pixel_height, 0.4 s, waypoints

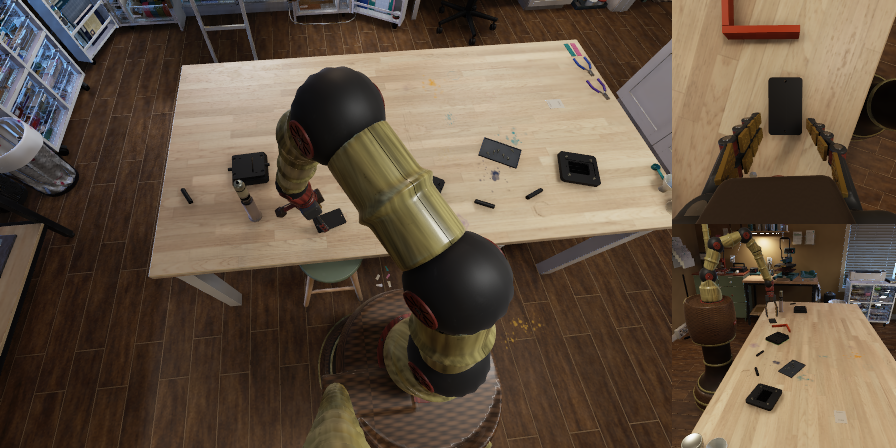R -50 909 438, 21 97 12, 44 1 -90, 72. Base. Camera 957, 0 91 42, 100 0 0

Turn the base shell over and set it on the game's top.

R314205078497441502540 B500500500
